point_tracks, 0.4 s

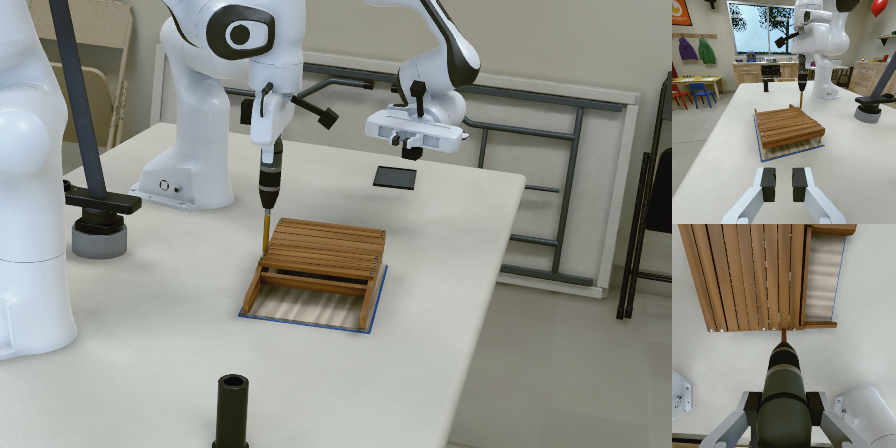R -108 -123 1790, -7 94 34, -14 33 -93, 37. L 131 -165 2127, -44 34 -83, -89 -22 39, 14. Camera 751, 8 -94 -34
0: (274.2, 79.7, 1.748)
1: (273.7, 145.4, 1.816)
2: (267.1, 154.4, 1.763)
10: (423.3, 124.9, 2.227)
11: (393.1, 138.9, 2.133)
12: (408.6, 142.1, 2.120)

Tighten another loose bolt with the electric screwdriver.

0: (274.0, 82.3, 1.750)
1: (271.3, 150.7, 1.801)
2: (268.8, 154.1, 1.781)
10: (423.3, 124.9, 2.227)
11: (393.1, 138.9, 2.134)
12: (408.6, 142.1, 2.120)
